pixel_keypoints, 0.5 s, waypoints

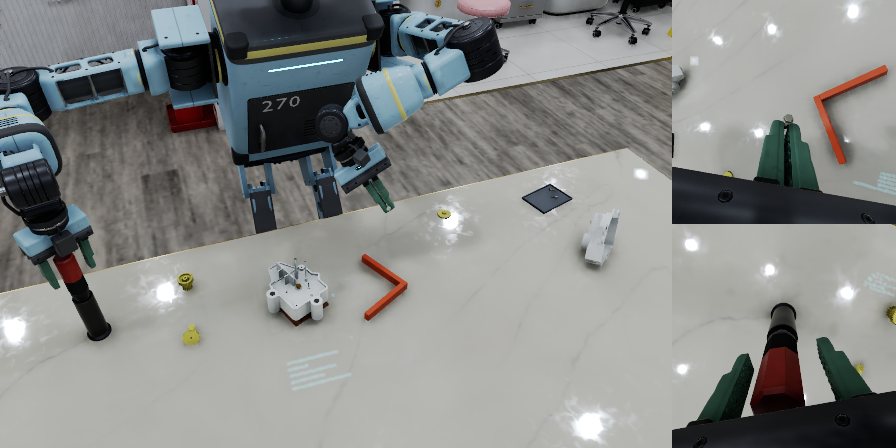R -499 90 998, -1 75 66, 66 -49 57, 62. L 108 -40 1119, 56 78 28, -83 52 21, 3. Camera 910, 0 -75 -67

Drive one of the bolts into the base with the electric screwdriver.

R215498500227578512247560488 L519402500546473500553467501
